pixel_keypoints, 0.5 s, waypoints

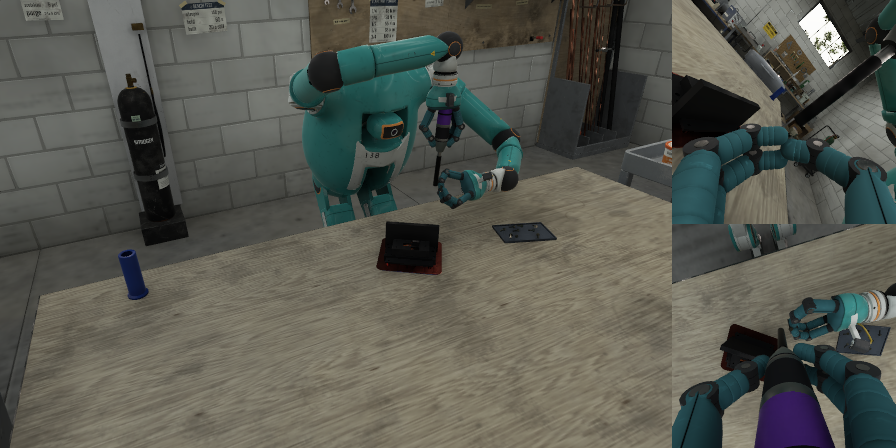R 277 -219 1224, 3 88 47, 98 -13 17, 22, tips 0 -21 145, 12 17 145, -12 20 145. L 289 -93 1297, -93 18 -34, -26 -94 22, 0, tips 0 6 128, 12 -5 130, -12 -4 130. Base. Camera 664, -3 -88 -47

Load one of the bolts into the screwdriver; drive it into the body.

R606306500598375501607374499t500530486i500480492m500475488 L631444499595445497597456497t500499499i500501499m500501499 B500500500
